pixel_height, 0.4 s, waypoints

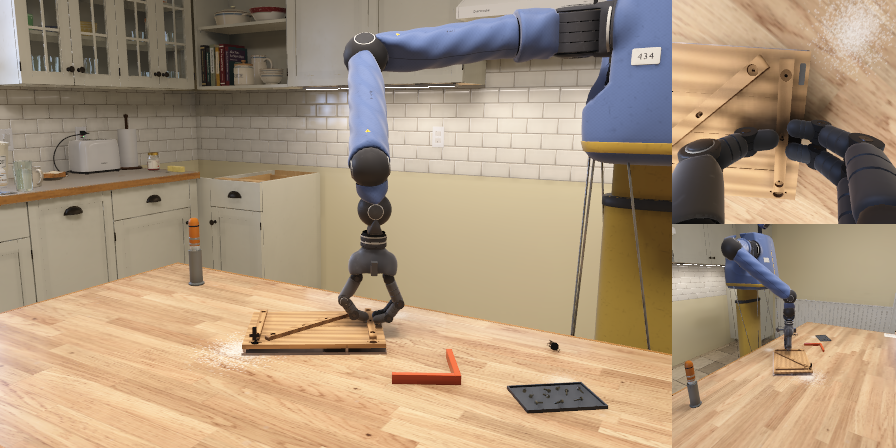R 81 488 1349, -2 100 1, 100 2 1, 8, tips 0 -18 159, 15 13 160, -15 13 160. Base. Camera 523, 0 19 98, 100 0 0

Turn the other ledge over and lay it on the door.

R370320033500500500492t500505497i500497498m500496498
